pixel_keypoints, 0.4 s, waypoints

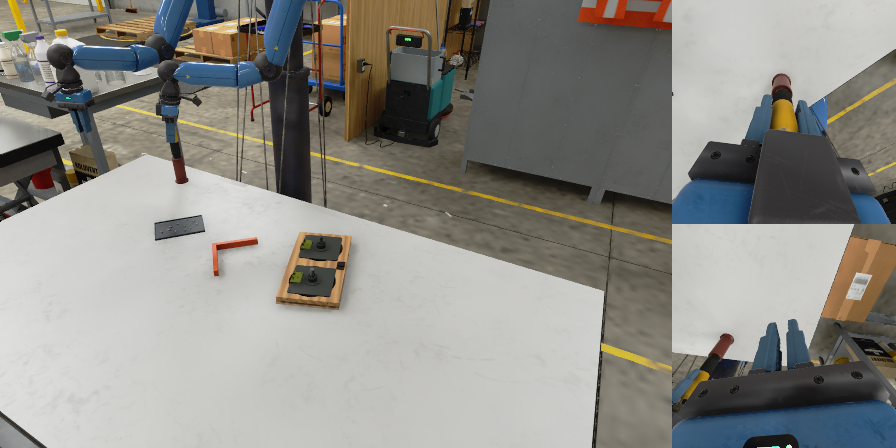R -821 -312 1454, -1 83 56, -99 -9 11, 13. L -580 -307 1570, -17 84 52, -22 -55 81, 32. Base. Camera 791, 1 -83 -55

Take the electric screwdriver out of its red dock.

R238301500254356500244355500 L334306490334354482334358498 B500500500
